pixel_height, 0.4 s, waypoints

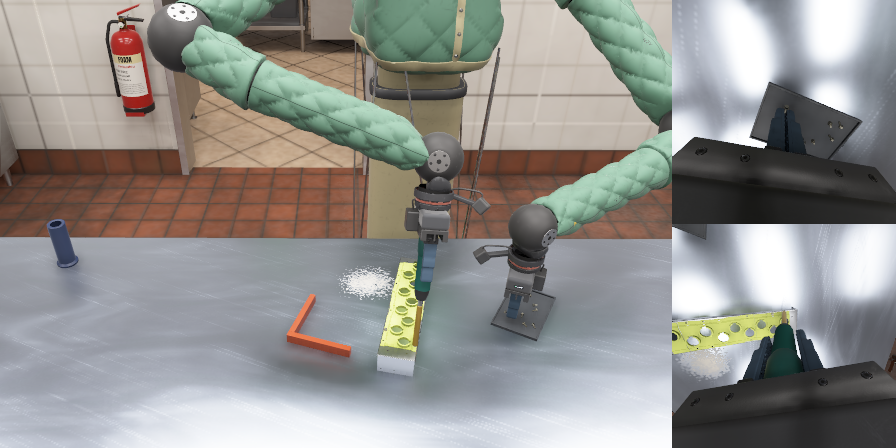R 159 690 866, -7 95 -31, 0 -31 -95, 34. L 361 851 934, -2 100 -1, 36 1 93, 2. Base. Camera 877, 0 56 83, 100 0 0

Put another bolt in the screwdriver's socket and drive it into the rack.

R425264185487500503466 L499291075504481534498 B500500500
